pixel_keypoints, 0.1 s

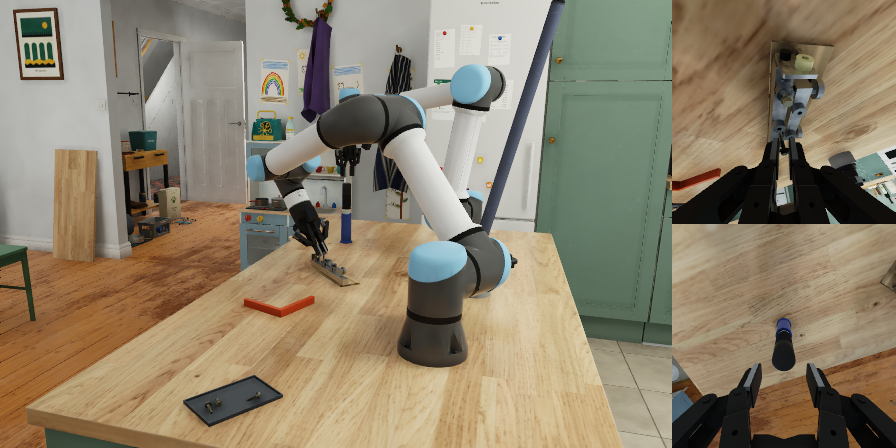R 44 -198 2063, -1 98 22, -60 17 -78, 50. L -49 74 1723, 44 88 -15, 81 -32 49, 10. Camera 522, 1 -98 -21

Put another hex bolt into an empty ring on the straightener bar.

R511371500516418500505421500 L467485501486533499480537502
